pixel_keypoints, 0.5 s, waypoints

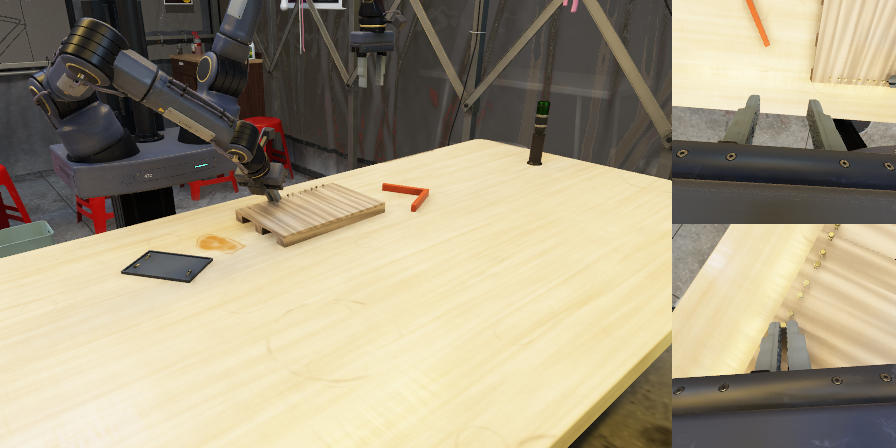R -156 -69 1252, 20 47 86, 95 11 -28, 6. L 91 -368 1292, 0 92 40, -77 25 -58, 48. Base. Camera 477, 0 -92 -40

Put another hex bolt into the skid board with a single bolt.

R421416500429456501444458498 L535212500524288500543285500 B500500500
